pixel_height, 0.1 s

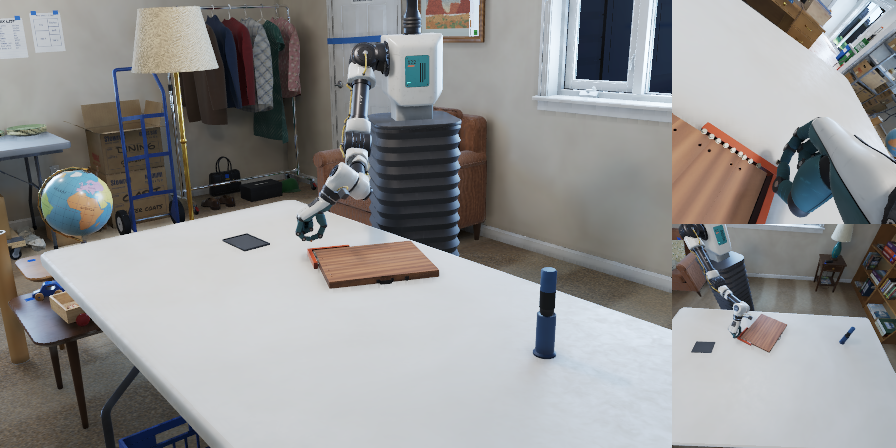R -104 645 1943, -4 100 0, -98 -4 -20, 0, tips 19 40 105, 20 53 107, 6 45 63, -10 43 56, -22 42 51. Base. Camera 692, -1 29 96, 100 4 0

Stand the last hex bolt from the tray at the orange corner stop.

R312243039500501500500t500504498i500496498m500500501r500500500l501500501 B500500500
